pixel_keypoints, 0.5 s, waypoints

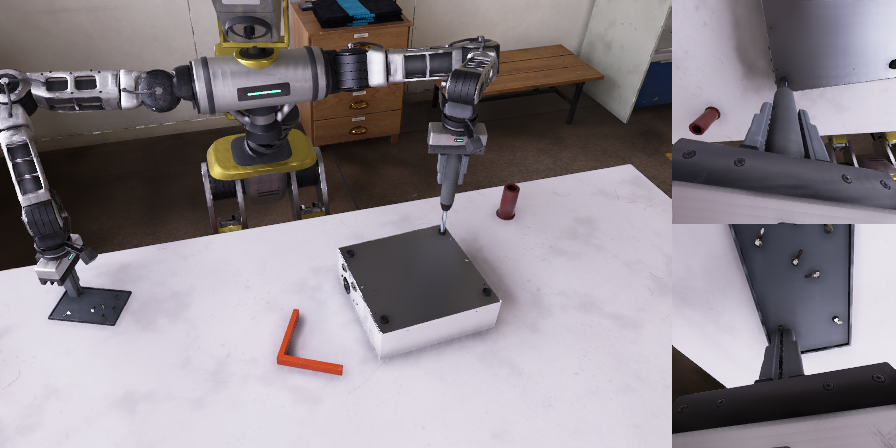R -580 147 1267, 0 76 66, -11 65 -75, 2. L 244 -100 1215, 0 76 64, -100 -3 4, 30. Base. Camera 1710, 0 -76 -65

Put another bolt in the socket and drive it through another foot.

R223540500241594498239601502 L620361504608432503617433504
